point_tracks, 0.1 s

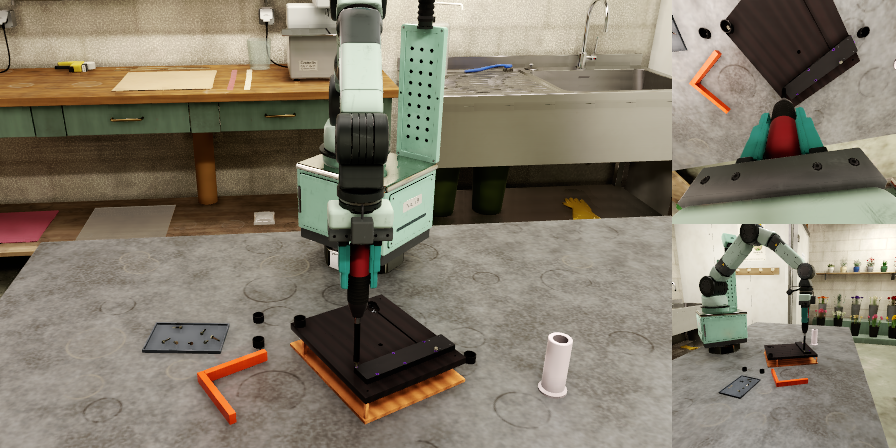R 35 84 1009, -1 92 40, 100 -2 6, 34. Camera 712, 0 -92 -40
0: (359.2, 205.2, 0.962)
1: (340.3, 277.2, 1.008)
2: (374.6, 276.5, 1.011)

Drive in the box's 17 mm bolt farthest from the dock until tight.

0: (359.2, 205.7, 0.962)
1: (343.4, 277.6, 1.009)
2: (371.5, 277.0, 1.011)
